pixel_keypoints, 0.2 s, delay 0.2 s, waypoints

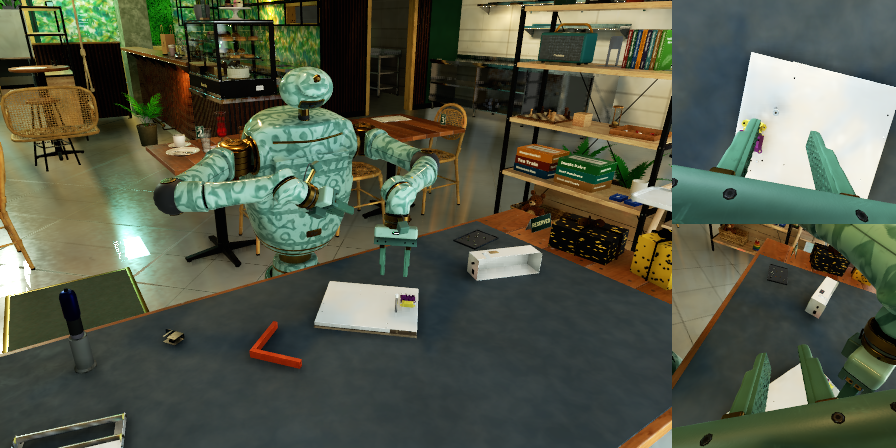R 24 -35 1317, 73 28 62, 67 -17 -72, 30. L 155 125 1267, -4 99 16, -99 -6 16, 49. Base. Camera 1505, 0 -92 -39

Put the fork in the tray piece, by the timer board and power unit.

R475459500502482500514477500 L559502501544567501569570501 B500425501
